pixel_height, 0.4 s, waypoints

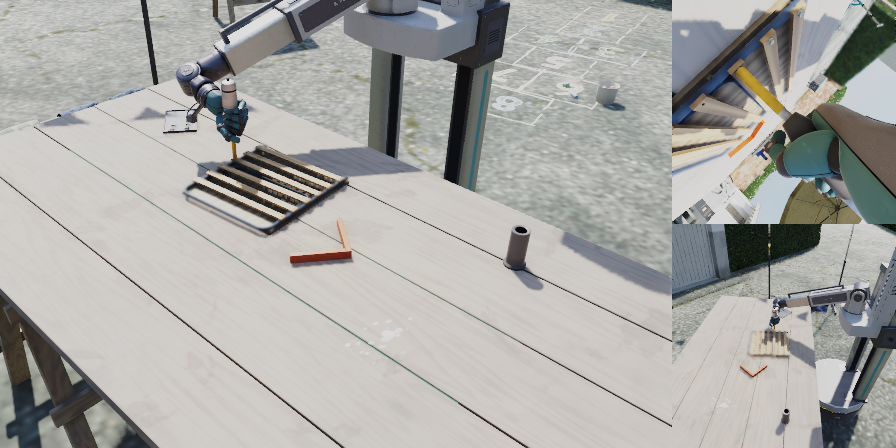R -248 732 1467, 12 14 -98, 95 26 15, 0, tips 36 65 102, 19 31 74, 5 29 74, -9 26 69, -21 27 70. Base. Camera 853, 1 56 83, 100 -1 0

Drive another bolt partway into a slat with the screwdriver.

R231134121499500499500t498503498i500500491m500500499r500503483l503501477 B500500500
